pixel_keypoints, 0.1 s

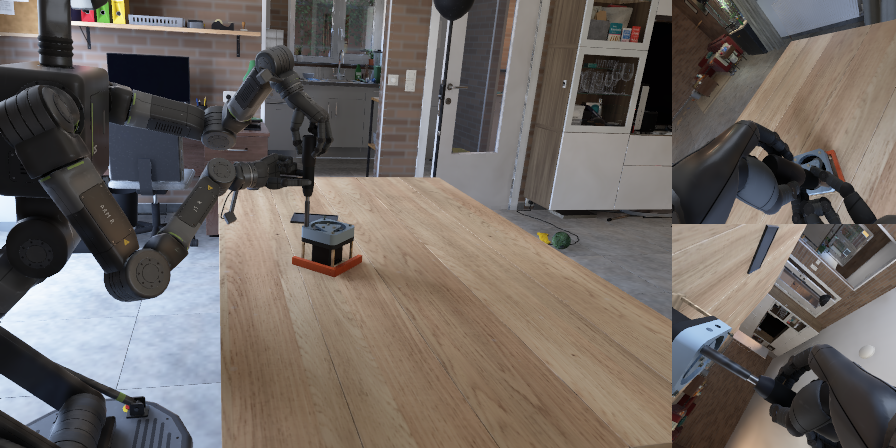R -73 -108 1347, 100 9 -1, 4 -32 95, 23, tips 15 27 124, 24 65 126, 7 65 125, -10 43 56, -22 42 51. L -65 -177 1319, -8 94 33, -95 -17 25, 26, tips 15 -25 124, 23 -64 125, 6 -67 125, -10 -43 56, -22 -42 51. Base. Camera 536, 5 -95 -31

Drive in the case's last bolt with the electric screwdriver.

R421427499470436505470431494t503525492i498487496m499484493r500500500l501499501 L475313500466386498478389501t501475492i498513496m500513495r500500500l501501501 B500500500
